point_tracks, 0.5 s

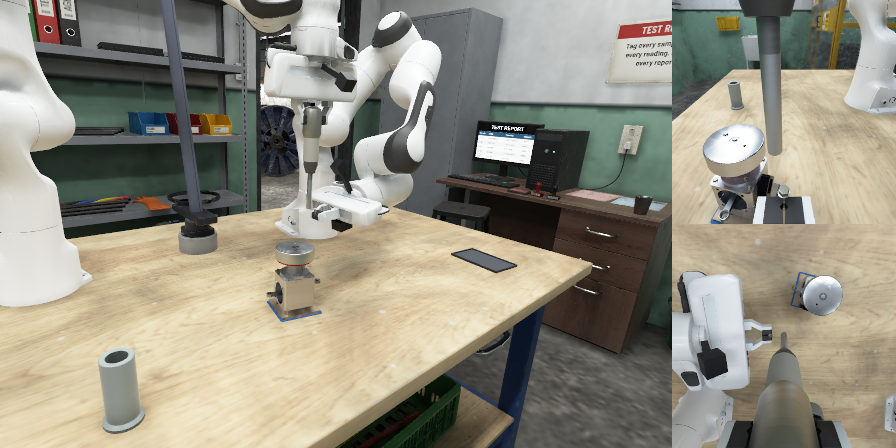R -47 -207 772, -5 96 28, -75 15 -64, 37. L -36 -19 856, -75 30 -59, -66 -25 71, 2. Camera 389, 5 -96 -28
0: (313.3, 51.1, 0.739)
1: (322.4, 117.6, 0.791)
2: (299.3, 116.9, 0.754)
10: (357.7, 199.4, 0.927)
11: (315.2, 213.1, 0.864)
12: (321.4, 215.3, 0.849)

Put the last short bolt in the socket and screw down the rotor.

0: (313.9, 51.0, 0.746)
1: (321.0, 117.0, 0.795)
2: (302.1, 116.4, 0.764)
10: (356.0, 199.6, 0.924)
11: (313.4, 213.5, 0.860)
12: (319.2, 215.6, 0.846)
